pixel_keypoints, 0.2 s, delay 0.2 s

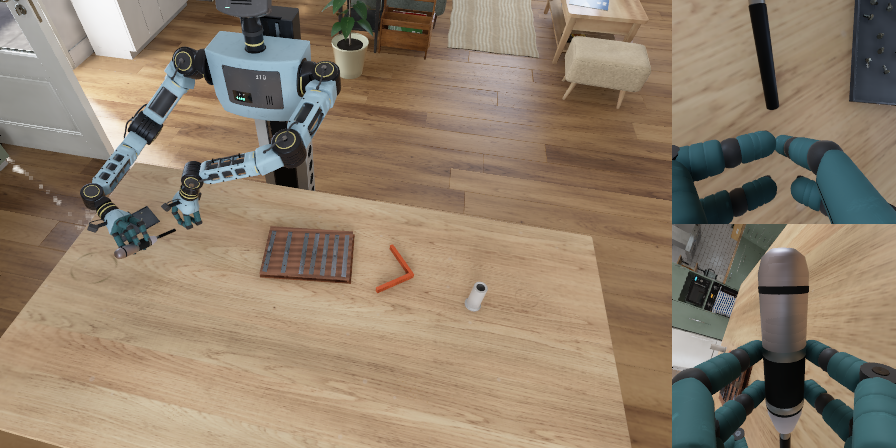R -609 62 1336, 73 67 -15, -51 67 54, 26, tips 19 -21 131, 19 21 130, -19 21 130, -19 -21 130. L -524 -9 1462, -40 63 66, -68 -69 24, 0, tips 1 -1 132, 19 -13 105, -19 -13 106, -19 13 106. Base. Camera 1166, -1 -64 -77

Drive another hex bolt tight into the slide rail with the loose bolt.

R279490500305523503302532497t500520492i501469485m499468484r499531484 L352459500344491500348497500t500500500i500500500m500500500r500500500 B500408500
